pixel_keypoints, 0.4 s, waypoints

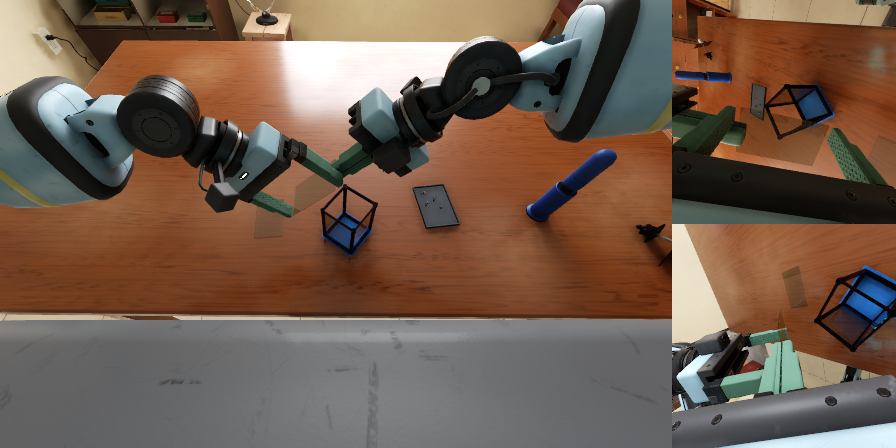R 2 -81 407, -71 35 61, 70 36 61, 0. L -44 -46 422, 71 35 61, -71 35 61, 110. Base. Head 0 60. Camera 1279, 0 -50 -87

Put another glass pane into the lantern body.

R567353499 L368373439422469452474406468 B500500500 E499499
